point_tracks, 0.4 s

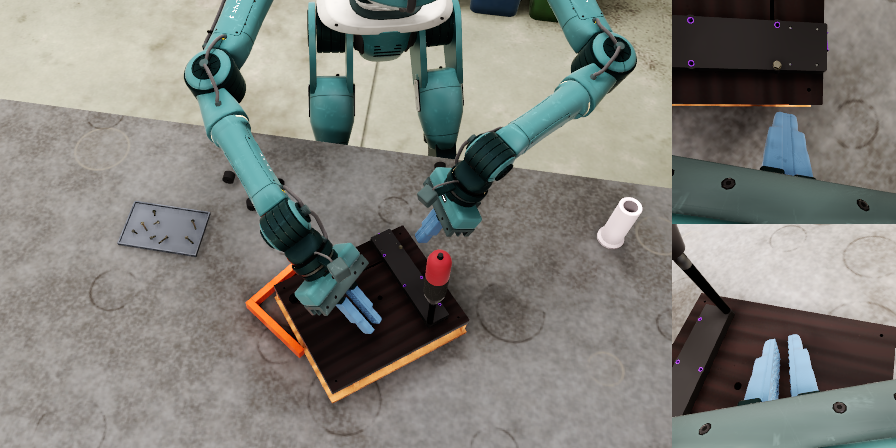R 52 153 1075, 61 73 32, -58 68 -44, 11. L 154 20 1199, -40 59 70, -29 -81 51, 0. Base. Camera 1830, 0 -54 -84
0: (321.2, 266.7, 1.036)
1: (373.5, 313.1, 1.081)
2: (362.4, 327.8, 1.068)
10: (458.7, 191.7, 1.115)
11: (420.9, 229.5, 1.205)
12: (424.9, 238.8, 1.194)
base: (0.000, 0.000, 0.000)

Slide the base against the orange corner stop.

10: (454.5, 193.1, 1.114)
11: (417.2, 231.5, 1.203)
12: (421.3, 240.8, 1.193)
